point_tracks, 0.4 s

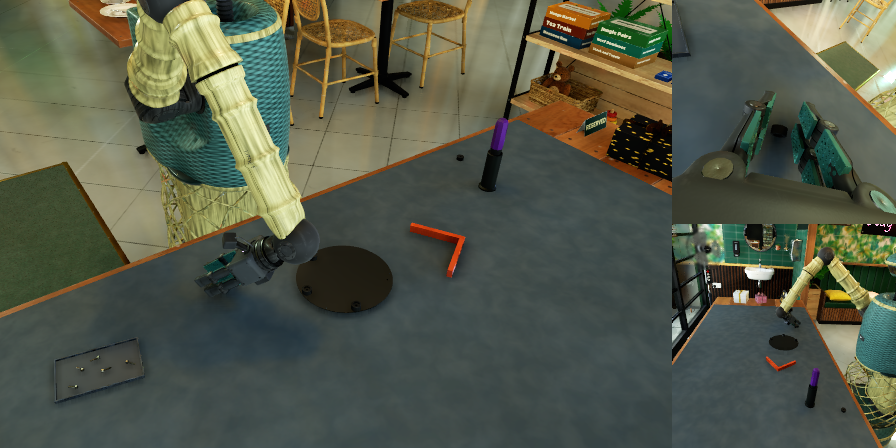R -254 112 1135, -78 35 52, 25 -59 77, 32. Camera 830, 3 -79 -61
0: (253.2, 258.7, 1.073)
1: (206.9, 285.3, 1.115)
2: (217.4, 268.7, 1.155)

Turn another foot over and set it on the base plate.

0: (269.8, 278.9, 1.096)
1: (212.3, 287.6, 1.116)
2: (222.6, 270.9, 1.156)
